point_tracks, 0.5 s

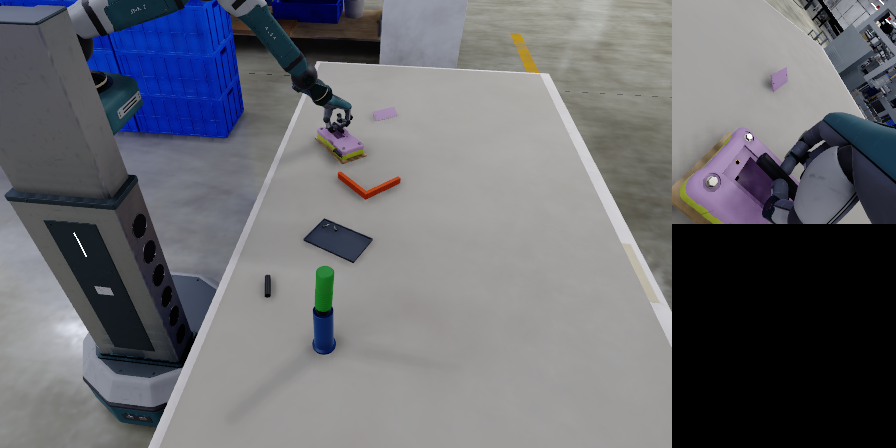R 11 -301 1463, 5 79 61, 87 -33 36, 2, tips 18 34 106, 19 57 108, 6 45 63. Base. Camera 1551, 0 -75 -66
0: (336.8, 93.6, 1.391)
1: (335.6, 130.4, 1.459)
2: (341.4, 128.7, 1.467)
3: (0.018, 0.034, 0.106)
4: (0.019, 0.057, 0.108)
5: (0.006, 0.045, 0.063)
base: (0.000, 0.000, 0.000)

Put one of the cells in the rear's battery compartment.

0: (336.6, 96.0, 1.396)
1: (335.8, 132.6, 1.464)
2: (341.2, 130.9, 1.472)
3: (0.019, 0.039, 0.103)
4: (0.020, 0.051, 0.105)
5: (0.006, 0.044, 0.063)
